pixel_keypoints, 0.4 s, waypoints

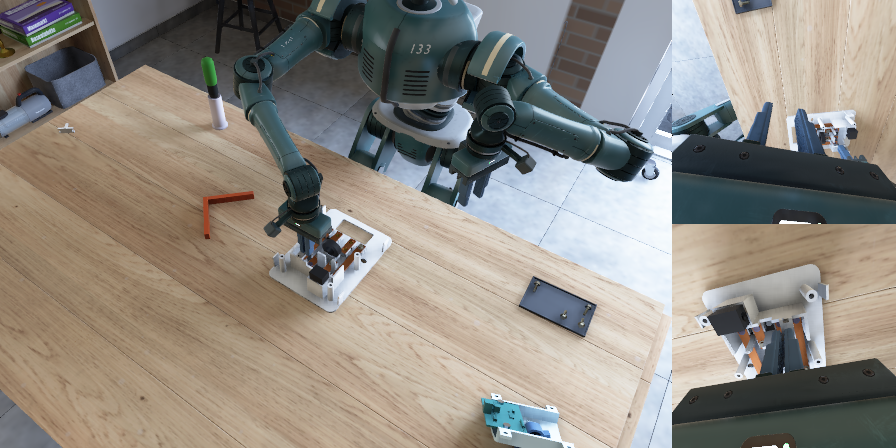R -66 55 1220, 0 65 76, -82 -44 38, 4. L 269 -58 1070, 0 66 75, -82 42 -38, 31. Base. Camera 1027, 0 -66 -75

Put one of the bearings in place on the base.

R468483502473538503467533501 L645386500 B500500500
